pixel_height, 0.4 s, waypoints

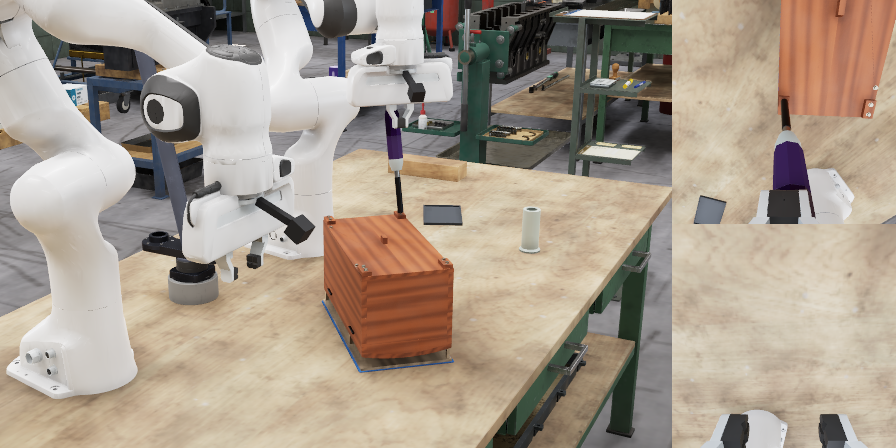R -128 457 1205, 0 100 0, -52 0 -86, 43. L 118 396 1803, 2 100 -5, -97 0 -26, 0. Camera 757, 0 32 95, 100 1 0

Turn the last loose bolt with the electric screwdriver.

R241264299500498499500 L399120362500500500501
